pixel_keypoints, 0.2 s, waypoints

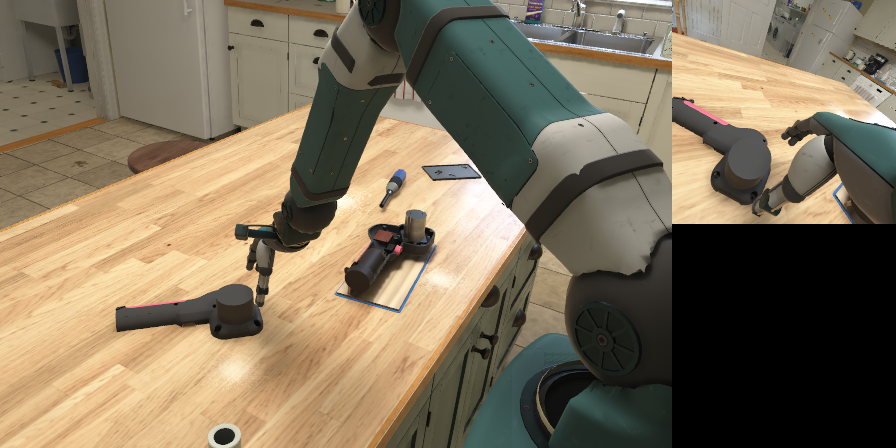R -136 98 1004, -29 87 41, -20 -47 86, 90, tips 15 -6 124, 24 99 125, 7 99 125. Base. Camera 653, 4 -88 -47

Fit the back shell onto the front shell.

R430497497416614496410561496t500500500i500501500m500500500 B500500500
